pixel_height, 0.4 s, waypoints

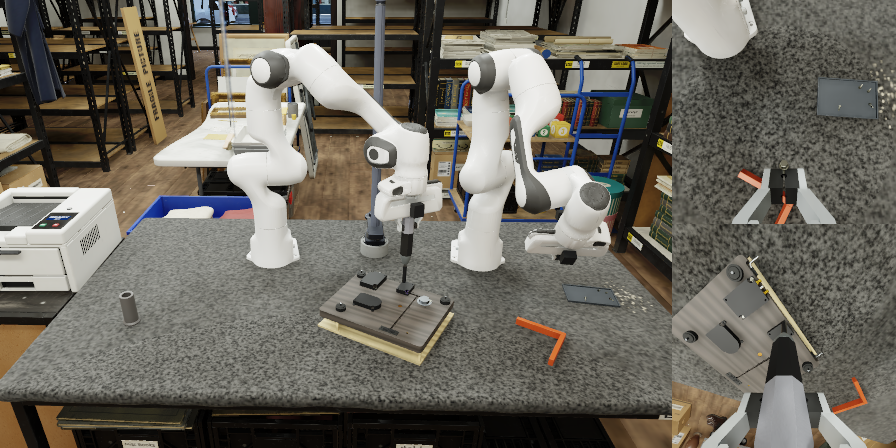R 204 618 1266, 1 100 -2, 92 0 40, 32. L 619 684 1204, 7 86 50, 99 -1 -13, 2. Camera 879, 0 44 90, 100 0 0

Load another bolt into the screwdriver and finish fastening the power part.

R407226256500500500490 L533259196523472500501
